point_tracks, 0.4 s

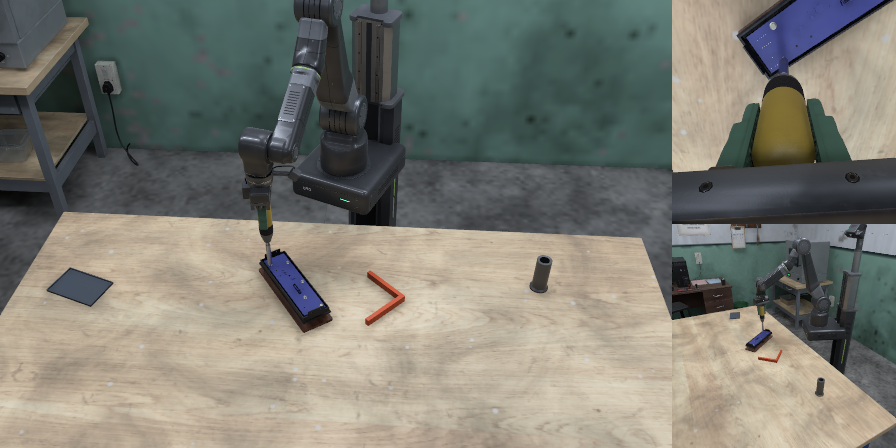R -183 -12 1807, 1 77 64, 3 64 -77, 36. Base. Camera 1344, -2 -77 -64
0: (259.2, 180.0, 1.730)
1: (263.4, 211.3, 1.828)
2: (262.4, 225.2, 1.786)
base: (0.000, 0.000, 0.000)

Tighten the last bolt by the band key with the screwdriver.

0: (259.9, 181.8, 1.734)
1: (263.8, 217.2, 1.819)
2: (263.5, 222.2, 1.804)
